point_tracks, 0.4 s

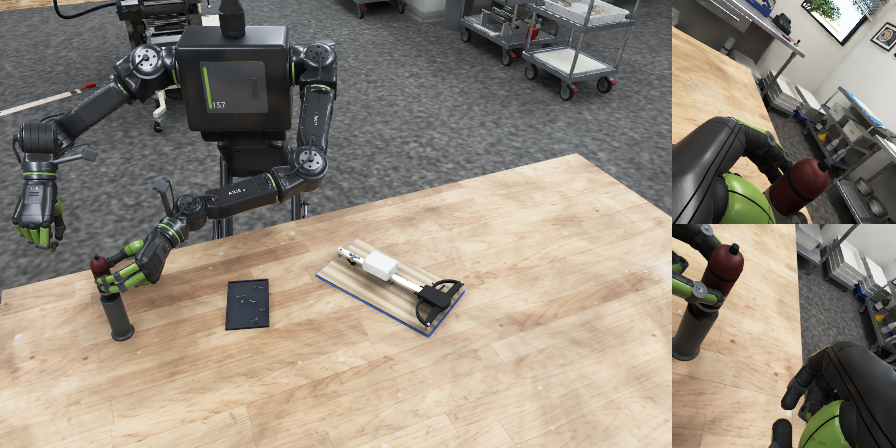R -588 44 1124, -1 78 62, 3 62 -78, 2, tips 17 35 106, 18 59 108, 7 43 74, -10 40 66, -21 39 59. L -460 100 1056, -90 40 -15, -37 -56 74, 30, tips 14 -25 124, 23 -69 125, 6 -71 125, -10 -43 56, -22 -42 51. Base. Camera 907, 1 -79 -62
0: (37.1, 197.5, 1.050)
1: (58.3, 240.5, 1.133)
2: (54.4, 247.1, 1.116)
3: (0.017, 0.035, 0.106)
4: (0.018, 0.059, 0.108)
5: (0.007, 0.043, 0.074)
6: (-0.010, 0.040, 0.066)
7: (-0.021, 0.039, 0.059)
10: (160.5, 249.0, 1.074)
11: (102.3, 265.9, 1.074)
12: (103.5, 281.8, 1.037)
13: (0.014, -0.025, 0.124)
14: (0.023, -0.069, 0.125)
15: (0.006, -0.071, 0.125)
16: (-0.010, -0.043, 0.056)
17: (-0.022, -0.042, 0.051)
base: (0.000, 0.000, 0.000)

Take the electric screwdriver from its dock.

0: (37.2, 197.5, 1.050)
1: (58.3, 240.4, 1.133)
2: (54.4, 247.1, 1.116)
3: (0.017, 0.034, 0.106)
5: (0.007, 0.043, 0.075)
6: (-0.010, 0.040, 0.065)
10: (160.6, 249.0, 1.073)
11: (102.2, 263.8, 1.079)
12: (103.7, 284.0, 1.032)
13: (0.014, -0.017, 0.124)
14: (0.023, -0.077, 0.125)
15: (0.006, -0.077, 0.125)
16: (-0.010, -0.040, 0.059)
17: (-0.022, -0.042, 0.054)
